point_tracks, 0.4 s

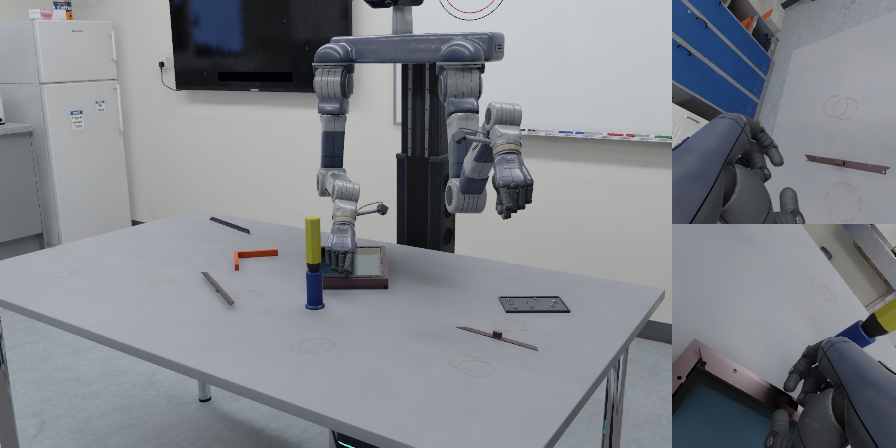R 30 141 1797, 0 98 19, -10 19 -98, 9, tips 17 29 106, 18 64 108, 6 43 73, -10 41 65, -21 40 59. L 361 -11 1494, 2 97 24, 3 -24 97, 13, tips 18 -27 106, 17 -67 108, 6 -44 74, -10 -40 66, -21 -39 60. Base. Camera 602, -2 -97 -24
0: (346.5, 232.1, 1.775)
1: (347.0, 276.0, 1.812)
2: (346.0, 278.9, 1.783)
3: (0.017, 0.029, 0.106)
4: (0.018, 0.064, 0.108)
5: (0.006, 0.043, 0.073)
6: (-0.010, 0.041, 0.065)
7: (-0.021, 0.040, 0.059)
10: (504.5, 162.5, 1.465)
11: (501.0, 216.0, 1.510)
12: (504.2, 219.6, 1.478)
13: (0.018, -0.027, 0.106)
14: (0.017, -0.067, 0.108)
15: (0.006, -0.044, 0.074)
16: (-0.010, -0.040, 0.066)
17: (-0.021, -0.039, 0.060)
base: (0.000, 0.000, 0.000)

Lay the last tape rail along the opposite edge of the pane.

0: (346.4, 227.6, 1.772)
1: (346.9, 271.7, 1.808)
2: (346.0, 274.5, 1.781)
3: (0.017, 0.030, 0.106)
4: (0.017, 0.065, 0.108)
10: (504.5, 162.6, 1.465)
11: (501.0, 216.0, 1.510)
12: (504.2, 219.6, 1.478)
